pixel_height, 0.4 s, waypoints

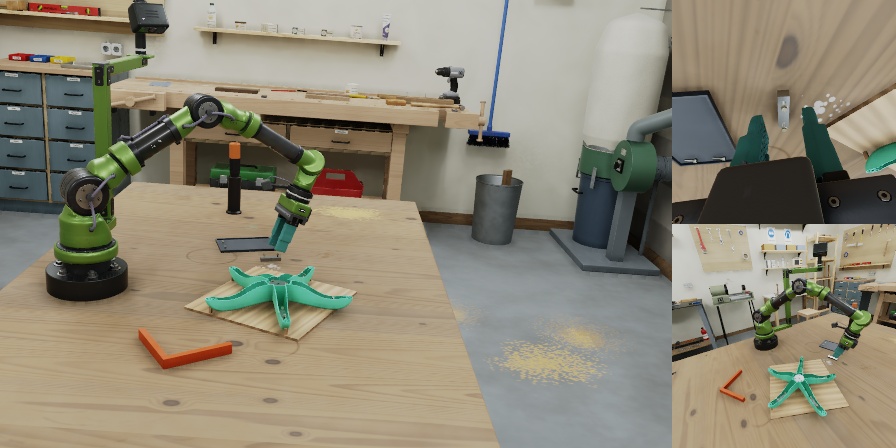R -106 582 1650, -32 93 -16, 44 0 -90, 34. Camera 626, 2 30 95, 100 -7 0

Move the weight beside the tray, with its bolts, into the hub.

R279244041502518496500
